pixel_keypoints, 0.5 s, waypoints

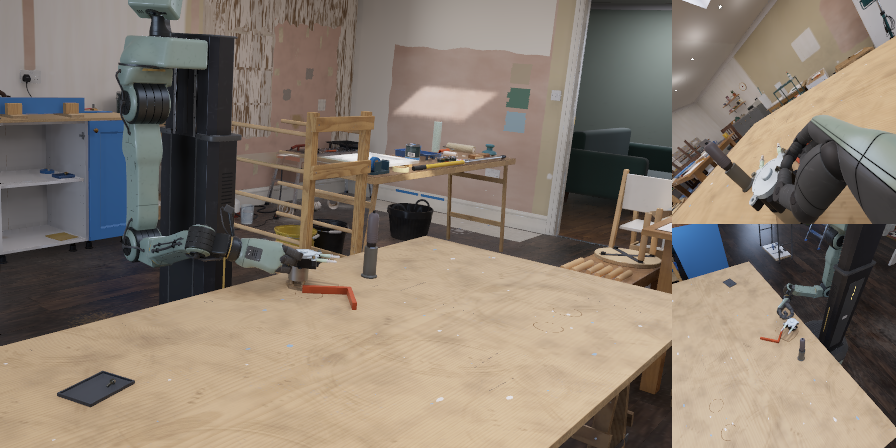R -110 85 1970, 60 16 78, 76 19 -63, 0, tips 22 47 129, 25 64 131, 8 54 76, -13 52 68. Base. Camera 615, 7 -97 -22

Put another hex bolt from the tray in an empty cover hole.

R429537500t501505498i501495497m500500500r500500500 B500500500
